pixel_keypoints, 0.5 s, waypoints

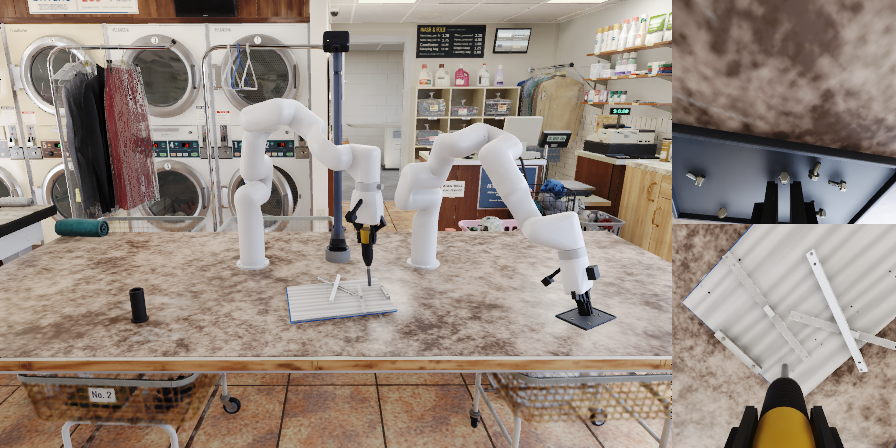R 97 39 1440, 0 96 27, -82 -15 55, 35. L 731 242 1333, 24 97 1, 74 -19 65, 8. Camera 627, 0 -96 -27

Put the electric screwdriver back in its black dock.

R530462500532518507527515494 L736562500749618502743624498
